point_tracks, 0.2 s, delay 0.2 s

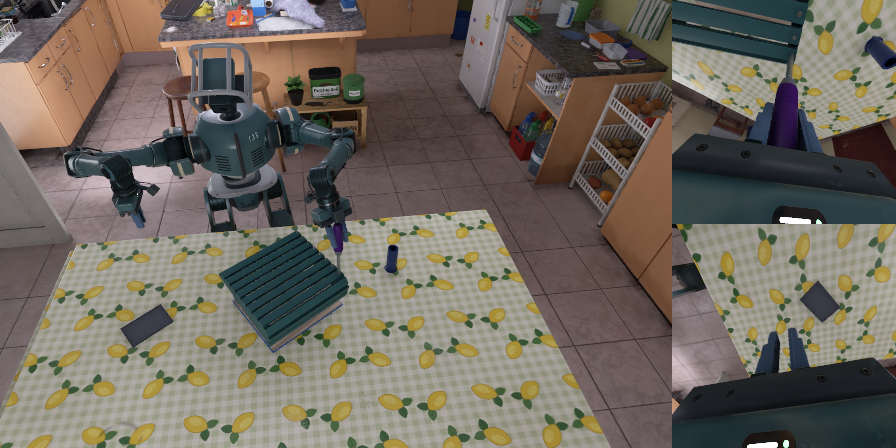R -608 -7 1362, 2 72 69, 15 68 -72, 14. L 10 50 1316, 24 88 41, 81 -41 42, 31. Base. Camera 1283, -2 -72 -70
0: (126.2, 191.1, 1.278)
1: (140.7, 217.2, 1.374)
2: (138.8, 224.6, 1.349)
10: (328.6, 203.9, 1.267)
11: (345.1, 236.1, 1.327)
12: (331.6, 243.4, 1.306)
base: (0.000, 0.000, 0.000)

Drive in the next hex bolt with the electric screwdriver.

0: (126.3, 191.4, 1.278)
1: (140.8, 217.4, 1.373)
2: (138.9, 224.8, 1.349)
10: (328.6, 203.0, 1.263)
11: (340.8, 237.3, 1.319)
12: (335.3, 240.2, 1.310)
